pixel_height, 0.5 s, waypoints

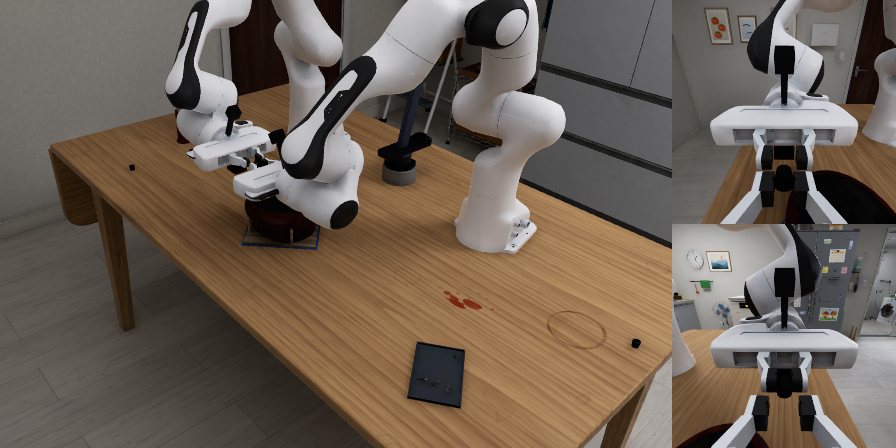R -175 630 1272, 66 1 -75, -75 0 -66, 24. L -151 629 1244, -66 1 75, 75 0 66, 15. Camera 859, 1 53 85, 100 -3 0

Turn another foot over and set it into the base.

R253160230500500500500 L260164230501500501495
